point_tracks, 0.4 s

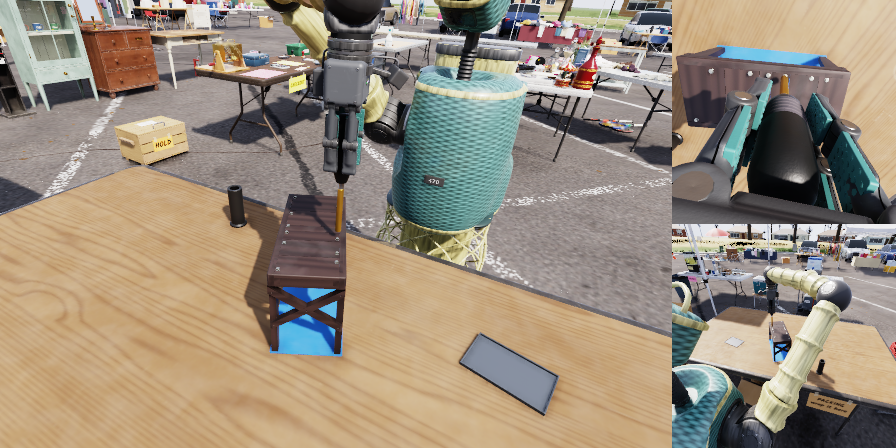R 11 -108 586, -5 85 53, -22 50 -84, 33. Base. Camera 564, 5 -85 -53
0: (347.2, 77.1, 0.523)
1: (345.2, 150.4, 0.608)
2: (338.5, 161.9, 0.564)
base: (0.000, 0.000, 0.000)

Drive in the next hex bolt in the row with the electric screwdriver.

0: (346.7, 74.1, 0.543)
1: (344.2, 146.4, 0.624)
2: (338.9, 155.2, 0.588)
